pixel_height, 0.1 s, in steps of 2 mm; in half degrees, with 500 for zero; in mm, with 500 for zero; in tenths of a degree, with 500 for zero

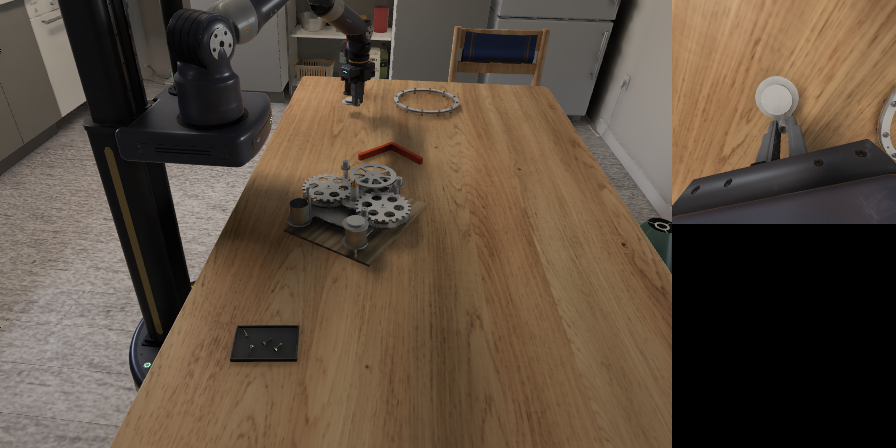R 75 619 1608, 0 100 -1, 76 1 65, 13. Base. Camera 1439, 0 57 82, 100 -1 0

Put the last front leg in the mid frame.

R364098413500500500487 B500500500
